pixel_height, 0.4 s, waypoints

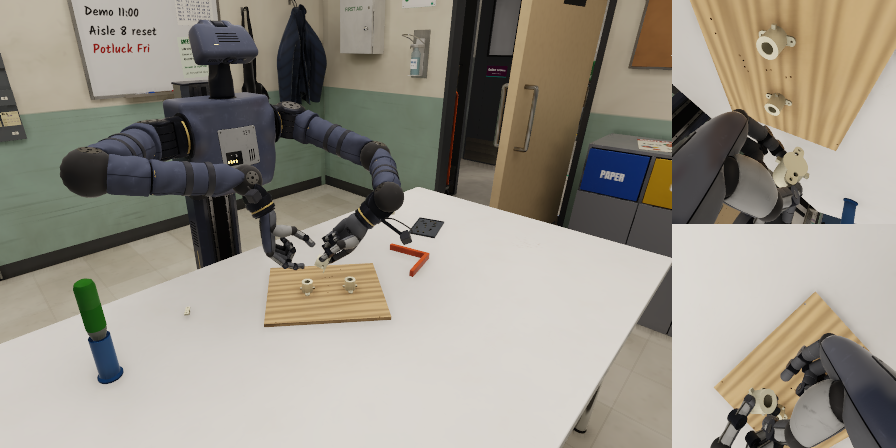R -78 465 866, 89 46 5, -42 85 -31, 26, tips 14 18 124, 15 75 125, 6 43 74, -10 40 66, -21 39 60. L -34 484 870, -78 30 -55, 17 -75 -64, 13, tips 15 -28 124, 15 -67 125, 7 -45 62, -10 -42 56, -22 -42 51. Camera 624, 0 41 91, 100 0 0

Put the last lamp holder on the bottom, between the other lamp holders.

R308255153499500500501t500500500m500500500r500500499l500500500 L322259140500500500487t500489497i502511497m500500500r500500500l500500500
